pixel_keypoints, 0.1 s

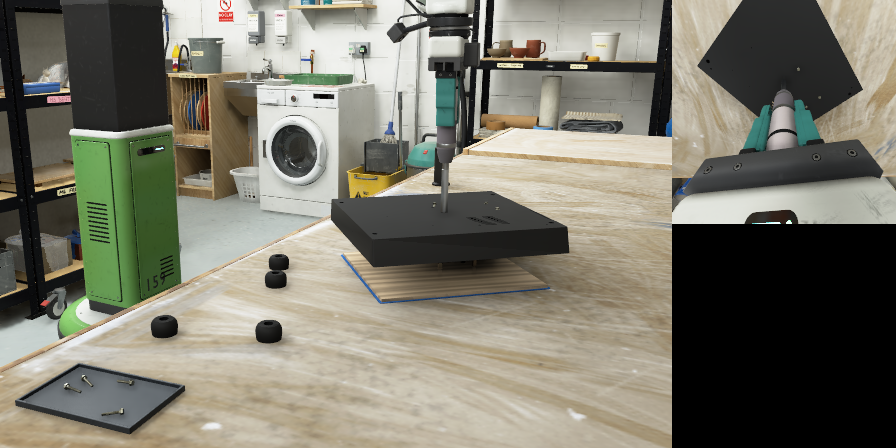R 177 -169 1099, 1 97 25, 30 -24 92, 31. Base. Camera 375, 0 -97 -26

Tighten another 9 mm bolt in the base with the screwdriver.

R611225501608342514610341488
